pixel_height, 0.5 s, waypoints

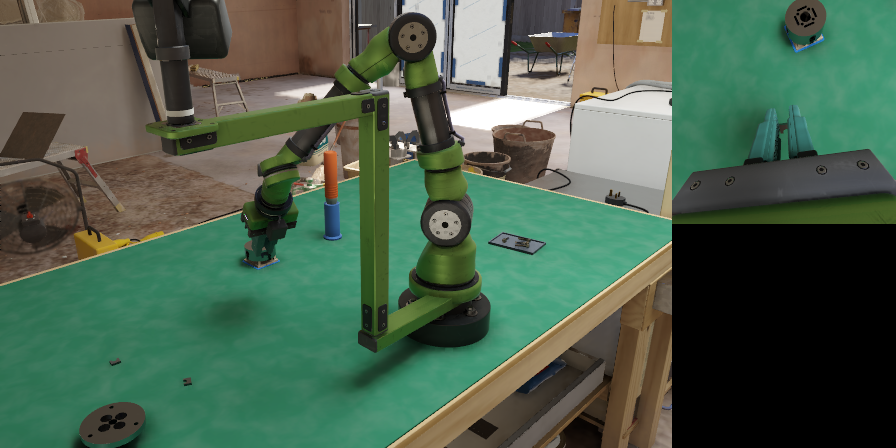R -160 478 1105, -25 85 46, 88 0 48, 15. Camera 596, -1 37 93, 100 3 0

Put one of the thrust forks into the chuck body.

R272234134539562509485
